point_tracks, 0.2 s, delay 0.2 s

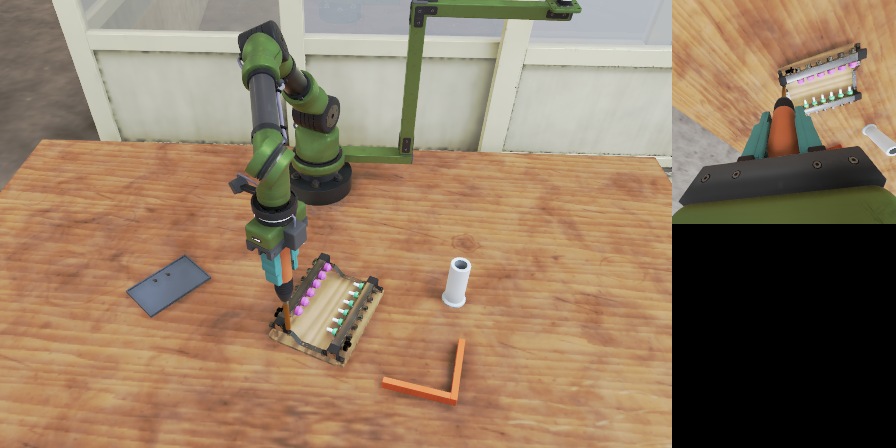R -91 75 916, 1 74 68, 55 -57 61, 32. Camera 884, 0 -74 -68
0: (274.8, 214.0, 0.835)
1: (271.0, 277.6, 0.900)
2: (290.0, 258.3, 0.932)

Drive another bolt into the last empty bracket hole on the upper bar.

0: (275.5, 214.3, 0.837)
1: (274.8, 274.5, 0.907)
2: (287.5, 261.6, 0.928)
